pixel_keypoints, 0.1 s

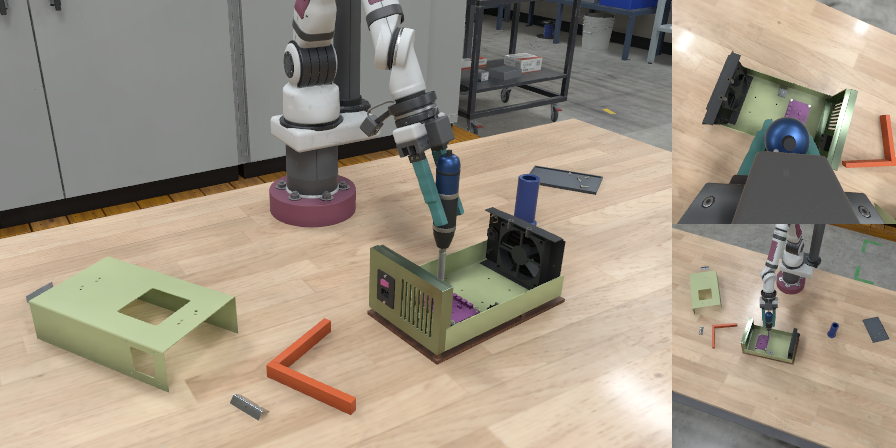R 161 -17 1009, 33 93 16, -65 34 -68, 34. Camera 583, 0 -90 -44

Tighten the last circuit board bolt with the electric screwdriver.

R584367502614481491606488513
